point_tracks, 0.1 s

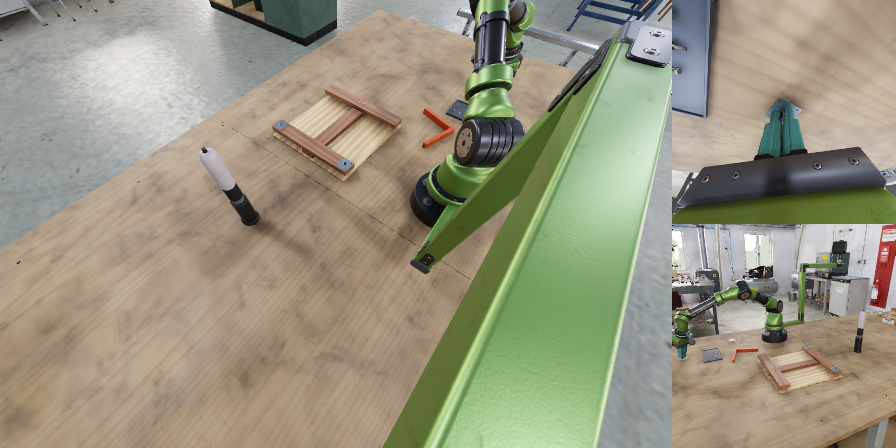R 581 -483 830, 27 46 85, 1 -88 47, 7. Camera 527, 0 -47 -88
0: (505.3, 55.7, 0.729)
1: (494.6, 93.3, 0.824)
2: (492.3, 89.0, 0.836)

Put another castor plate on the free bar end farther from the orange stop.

0: (506.2, 49.8, 0.717)
1: (494.9, 88.0, 0.814)
2: (493.0, 84.7, 0.824)
